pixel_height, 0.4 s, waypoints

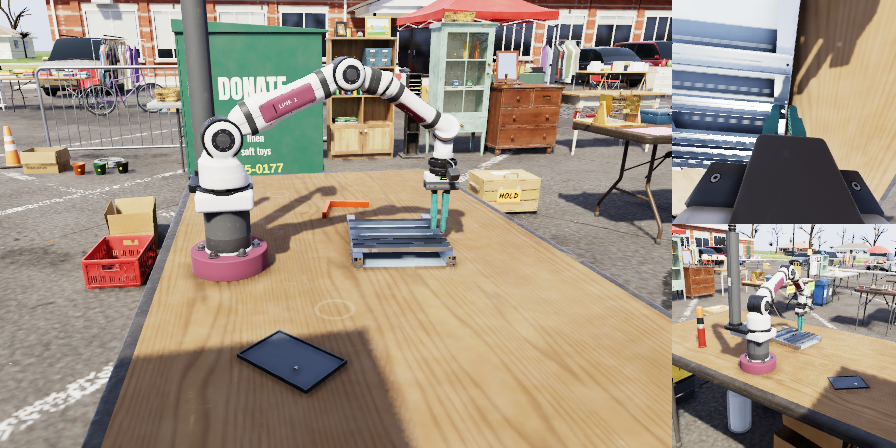R 259 414 1209, 0 100 0, 100 0 3, 12. Camera 455, 0 32 95, 100 0 0

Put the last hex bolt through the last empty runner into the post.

R437217063500502500500
